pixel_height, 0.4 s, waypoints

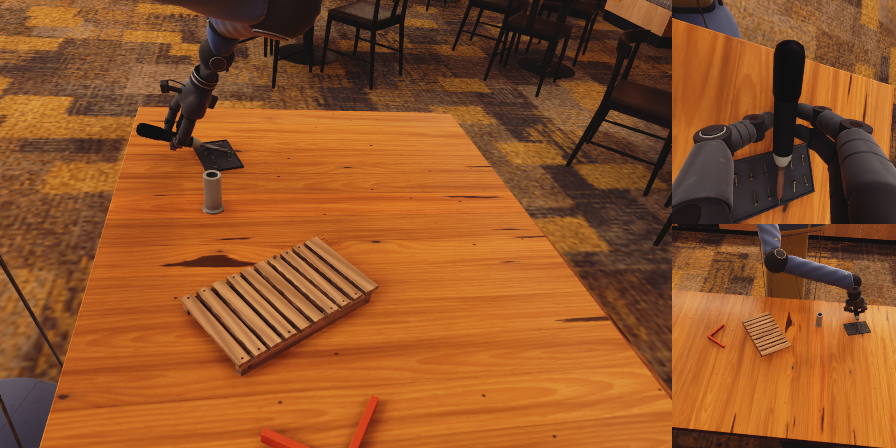R -337 647 1207, -44 88 15, -23 -27 94, 22, tips 0 -22 175, 15 22 177, -15 22 177. Base. Camera 708, 6 58 81, 100 -10 0

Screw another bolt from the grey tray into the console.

R174136063500500500485t500520492i500485494m500486495 B500500500
